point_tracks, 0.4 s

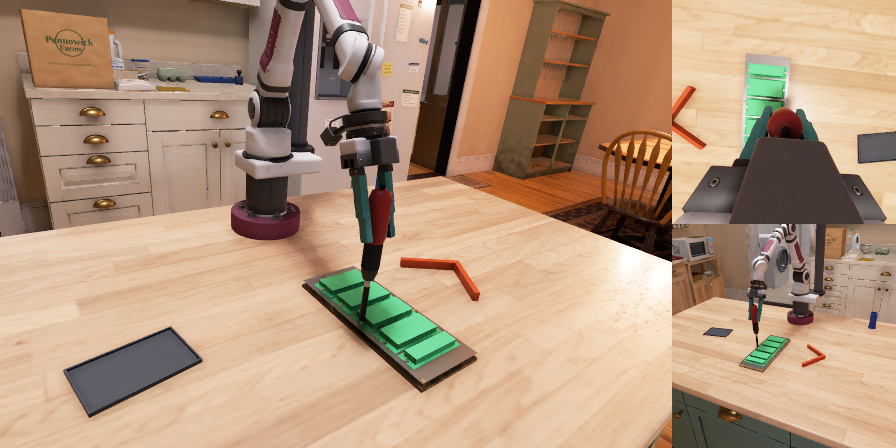R 62 12 617, 11 99 13, -80 16 -58, 34. Camera 431, 9 -92 -39
0: (368.5, 149.9, 0.602)
1: (389.8, 227.9, 0.632)
2: (362.8, 234.3, 0.601)

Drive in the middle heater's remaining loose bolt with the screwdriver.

0: (368.9, 150.9, 0.602)
1: (381.7, 230.8, 0.623)
2: (371.8, 233.1, 0.611)
